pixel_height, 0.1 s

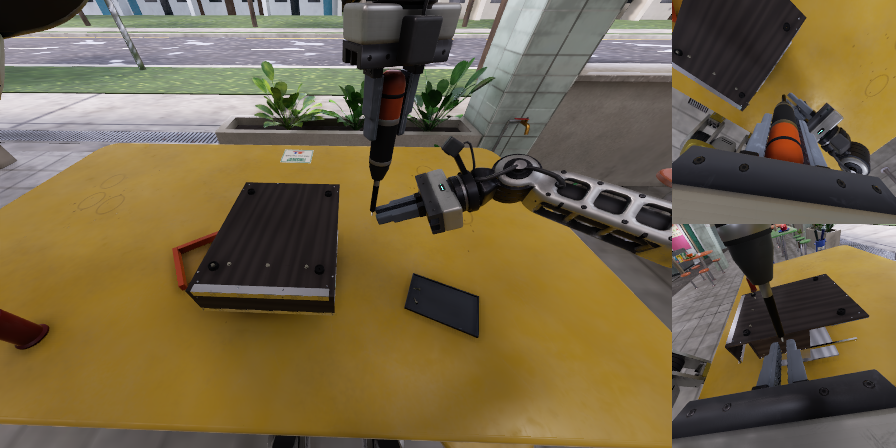R 88 286 310, -91 40 5, 5 0 100, 10. L 67 124 311, 0 100 0, 92 0 38, 34. Base. Head 0 45. Camera 481, 0 71 71, 100 0 0

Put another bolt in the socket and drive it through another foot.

R391214197498507497501 L385118369500500500490 B500500500 E501500
